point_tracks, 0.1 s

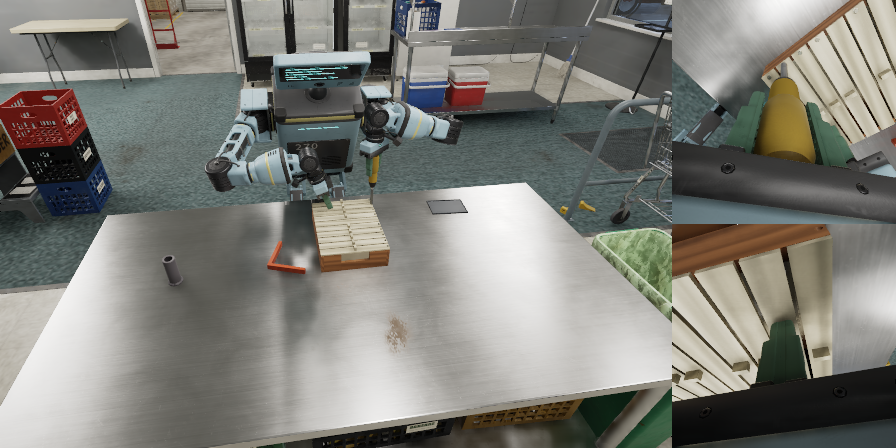R -25 -71 1485, 34 73 59, -14 -58 80, 0. L 136 -196 1423, 1 81 59, -66 45 -60, 37. Base. Camera 1681, 0 -80 -60
0: (316.8, 179.1, 1.415)
1: (328.8, 205.8, 1.477)
2: (328.1, 202.9, 1.493)
10: (373.9, 138.7, 1.352)
11: (367.4, 172.3, 1.406)
12: (376.8, 166.6, 1.441)
base: (0.000, 0.000, 0.000)

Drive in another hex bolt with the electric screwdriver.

0: (317.0, 179.8, 1.416)
1: (328.8, 206.4, 1.479)
2: (328.2, 203.6, 1.495)
10: (373.6, 140.3, 1.356)
11: (368.1, 173.2, 1.413)
12: (375.9, 168.4, 1.441)
